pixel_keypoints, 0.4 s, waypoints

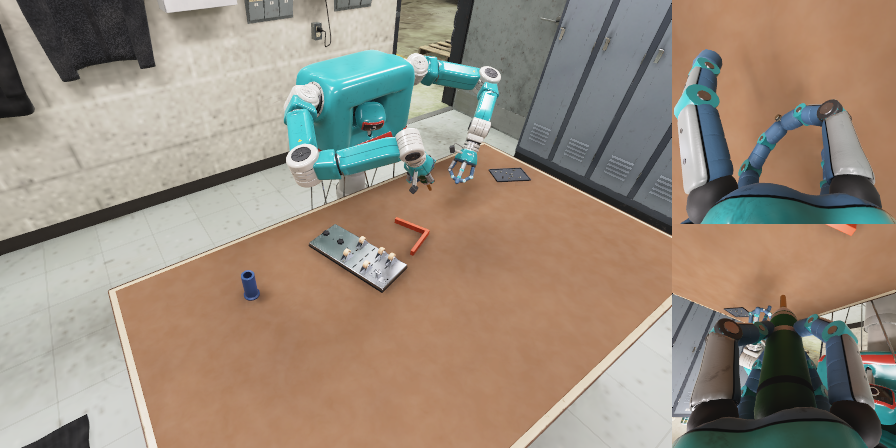R 276 -157 1190, 38 24 89, -54 -73 42, 27, tips 0 -21 121, 22 0 122, 0 19 123, -19 0 122. L 474 -166 1469, -32 93 20, -90 -37 25, 0, tips 0 6 111, 76 0 121, 0 -5 111, -76 0 122. Base. Camera 895, 0 -76 -65

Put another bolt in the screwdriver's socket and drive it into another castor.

R592402521602423524598410515t500530479i457497461m500458465r541497464 L623395489609438484613440478t500495496i500500500m500509494r500500500 B500500500
